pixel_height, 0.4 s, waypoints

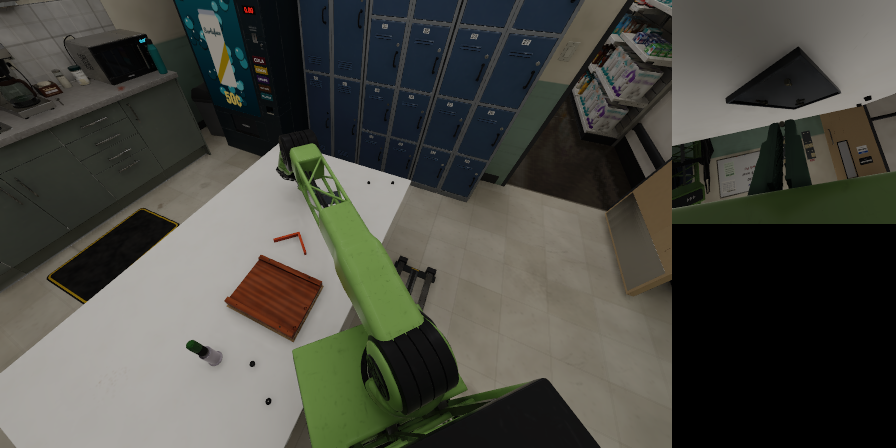R -69 920 985, 79 55 -26, 32 0 95, 6. Base. Head -19 50. Camera 964, 0 77 64, 100 0 0

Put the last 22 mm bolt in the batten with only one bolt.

R323194044500500499494 B499501502 E501500
